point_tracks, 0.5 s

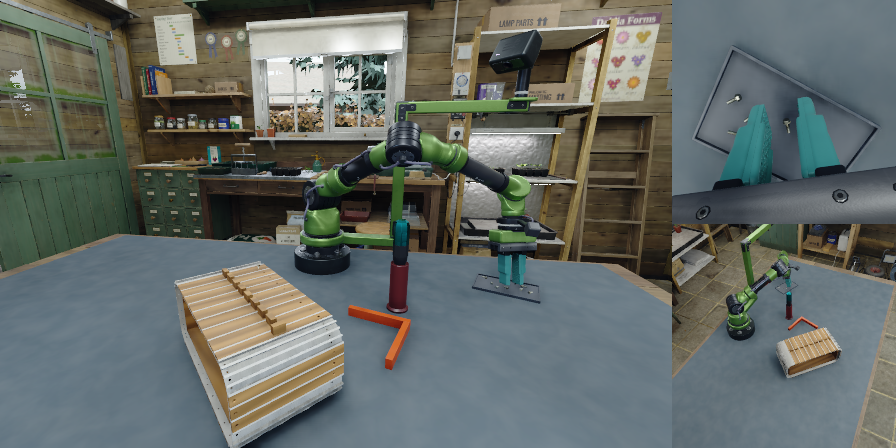R 433 136 765, 2 100 7, -99 3 -12, 24. Camera 366, 0 -97 -26
0: (511.3, 229.6, 0.756)
1: (518.5, 277.5, 0.768)
2: (501.9, 278.4, 0.762)

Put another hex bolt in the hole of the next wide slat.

0: (510.6, 234.2, 0.759)
1: (516.1, 282.0, 0.770)
2: (502.4, 282.6, 0.766)
